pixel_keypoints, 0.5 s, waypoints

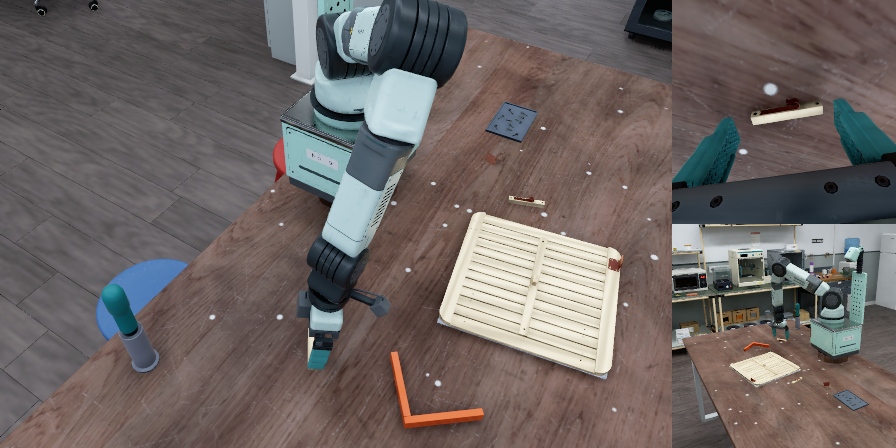R -35 201 990, -17 67 72, 3 73 -68, 94. Camera 903, 0 -68 -73

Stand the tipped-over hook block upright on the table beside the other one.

R491623518480641514480719519
